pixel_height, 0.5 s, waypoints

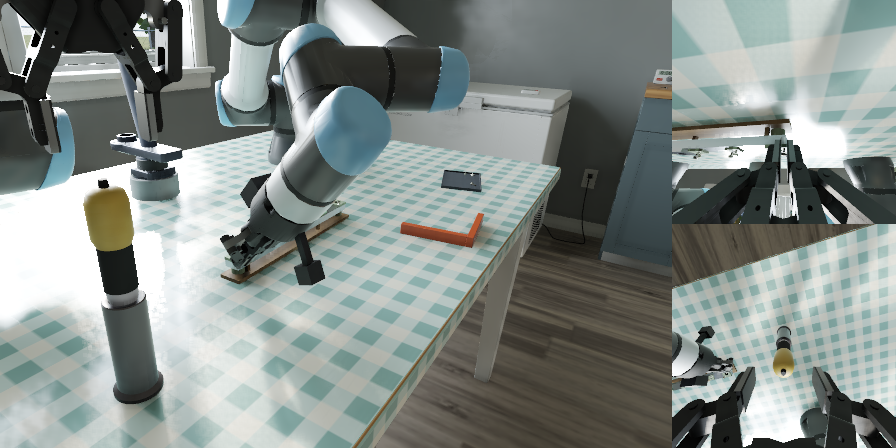R -176 66 345, 0 100 1, -75 0 -67, 63. L -118 290 570, -50 74 45, -66 1 -75, 6. Camera 342, 1 39 92, 100 -3 0

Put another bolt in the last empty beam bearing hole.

R099118276500500500500 L245255048500500500494
